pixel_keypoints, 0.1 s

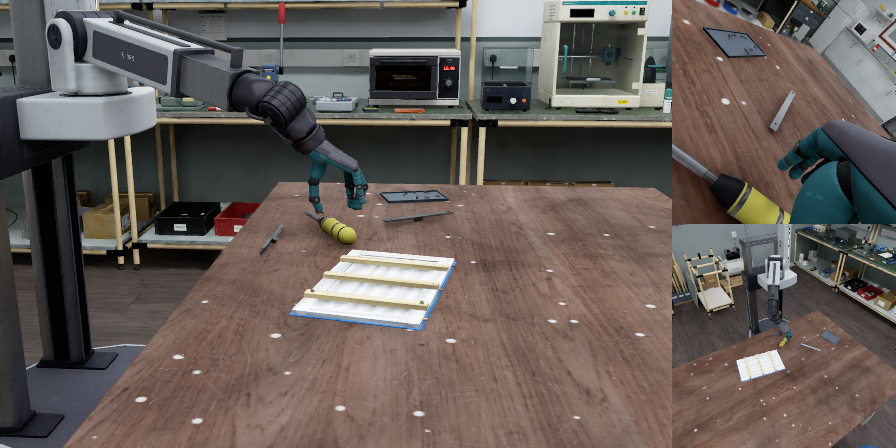R 0 -40 1453, 1 96 26, 92 -11 39, 56, tips 15 12 122, 21 83 123, 4 83 123, -13 84 120, -28 85 106. Base. Camera 1165, 0 -97 -26

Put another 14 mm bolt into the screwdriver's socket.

R499376500480470499517464501t500499500i500499500m500500500r500500500l500500500 B500500500
